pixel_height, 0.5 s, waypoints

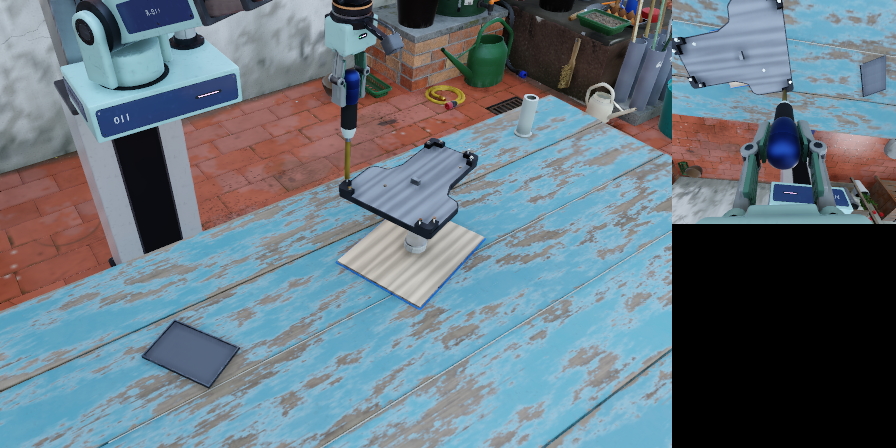R 23 488 926, -2 100 2, -72 0 -70, 34. Base. Camera 878, 0 65 76, 100 0 0

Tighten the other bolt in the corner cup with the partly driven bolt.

R348091390500500500466
